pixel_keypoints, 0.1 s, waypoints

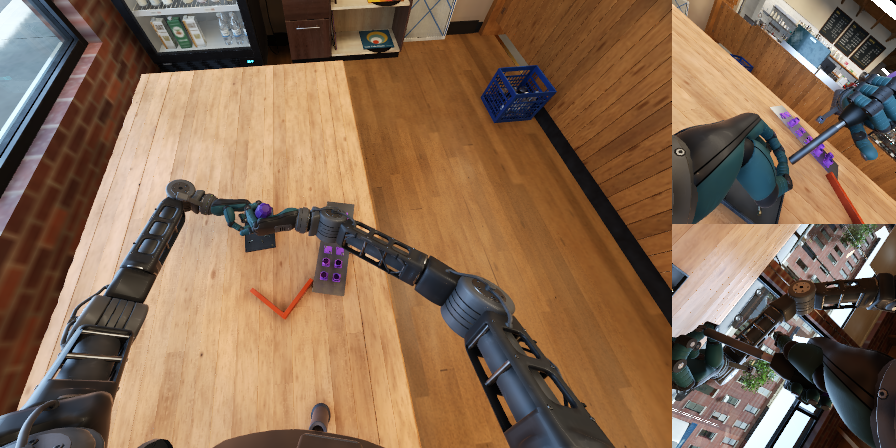R -227 -54 570, -75 -66 12, -63 63 -46, 0, tips 66 95 79, 21 30 72, 5 27 64, -12 29 63. L -248 17 695, 58 81 2, -74 54 -39, 0, tips 17 -40 106, 20 -50 107, 7 -45 63, -11 -43 56. Base. Head 7 66. Camera 706, 0 -41 -91

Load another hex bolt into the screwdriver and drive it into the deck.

R442511495411460496404467496t499500501i500500495m500503496r500503496 L394459500415510500420504500t501496497i500505498m500500501r500501500 B500500500 E497500
